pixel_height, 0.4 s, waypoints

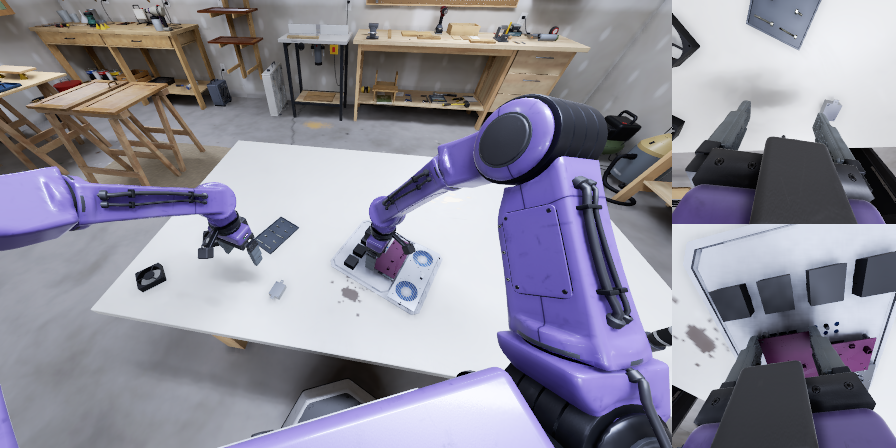R 129 620 396, -1 100 -2, 57 3 82, 68. L -268 543 359, -1 100 1, 92 1 -39, 91. Base. Camera 654, 0 75 66, 100 0 0

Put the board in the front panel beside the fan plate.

R374257029499500501490 L242253111 B500500500
